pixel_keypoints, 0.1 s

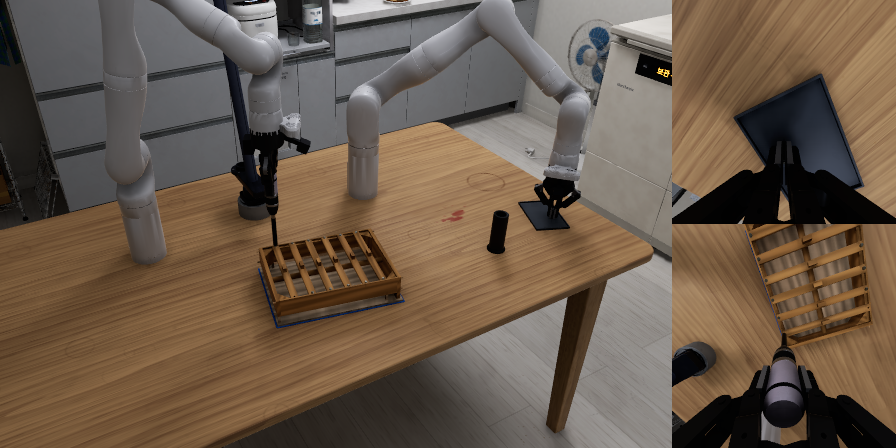R -153 -95 1435, 0 83 56, -3 56 -83, 31. L 617 -39 1742, 1 84 55, -94 -18 30, 2. Camera 955, -1 -84 -55

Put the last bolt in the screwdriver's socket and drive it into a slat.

R431369500435432497433444503 L722423500713478500717479501
